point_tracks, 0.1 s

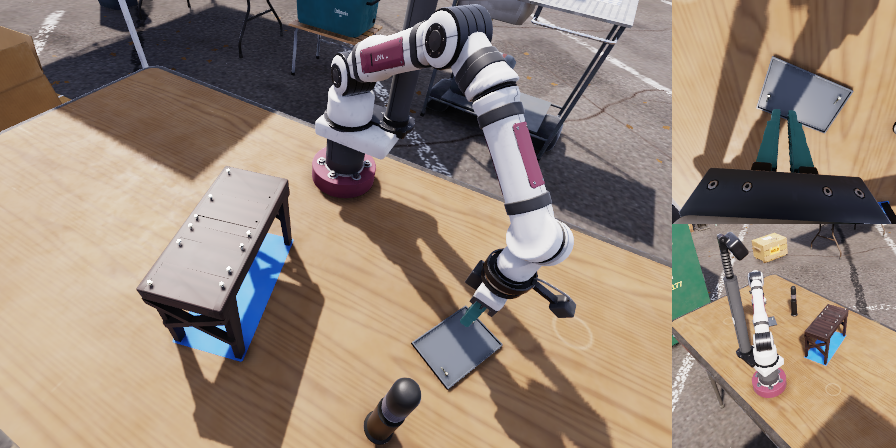R 243 167 614, -4 61 79, -66 58 -48, 11. Camera 619, 7 -65 -76
0: (496.4, 284.3, 0.519)
1: (472.6, 309.3, 0.621)
2: (464.7, 321.2, 0.606)

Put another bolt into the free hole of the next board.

0: (499.6, 285.2, 0.533)
1: (481.9, 309.8, 0.634)
2: (470.7, 319.1, 0.624)
